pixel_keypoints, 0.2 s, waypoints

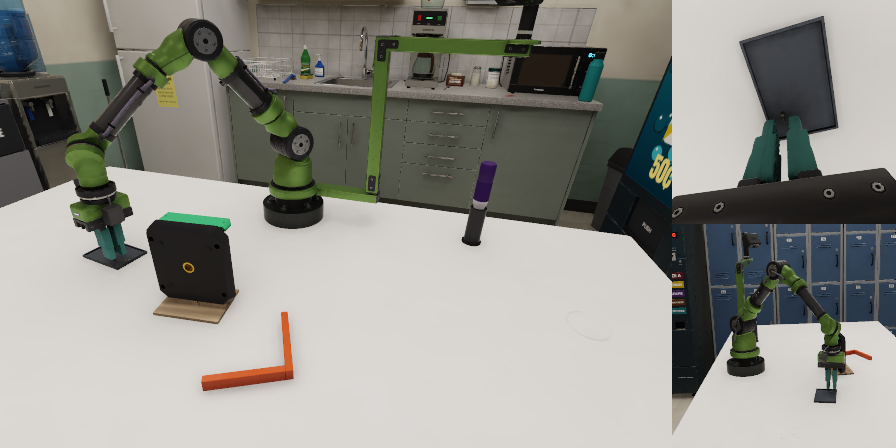R -484 58 797, -3 89 46, 48 -39 78, 13. Camera 468, 3 -88 -47

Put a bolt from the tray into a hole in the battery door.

R261464511
